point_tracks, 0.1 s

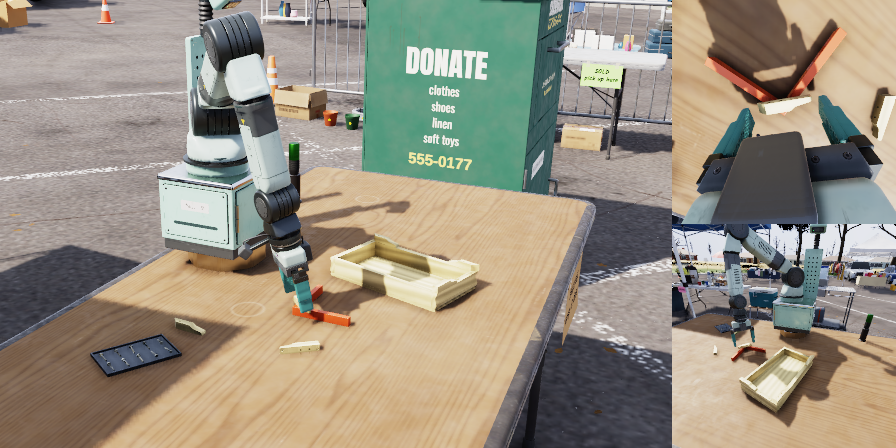R -81 154 1715, 17 90 40, 36 32 -87, 94. Camera 770, 2 -94 -34
0: (286.0, 245.3, 1.666)
1: (288.9, 284.4, 1.764)
2: (305.8, 305.7, 1.665)

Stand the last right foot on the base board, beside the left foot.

0: (286.0, 248.0, 1.668)
1: (288.9, 286.9, 1.766)
2: (305.8, 308.4, 1.667)
